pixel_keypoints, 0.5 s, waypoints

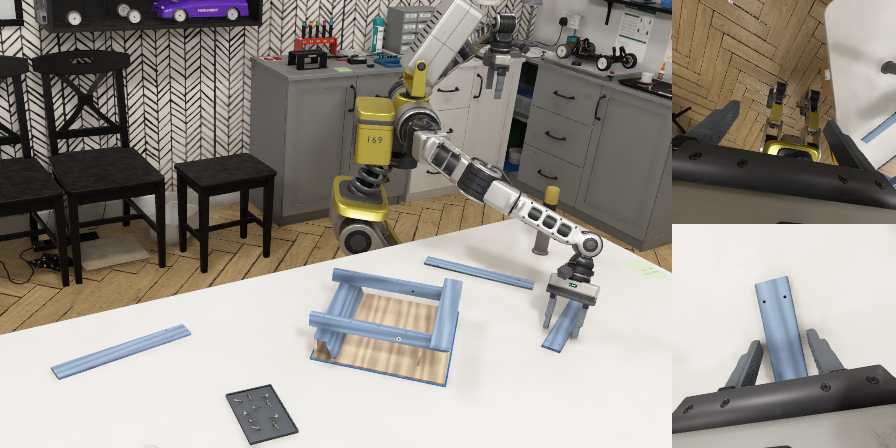R 534 247 1751, -28 96 6, -86 -27 43, 58. L 498 -423 2337, -7 90 42, 3 43 -90, 110. Base. Camera 944, 7 -90 -42

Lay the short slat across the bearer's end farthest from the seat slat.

R737581500734658503711647496
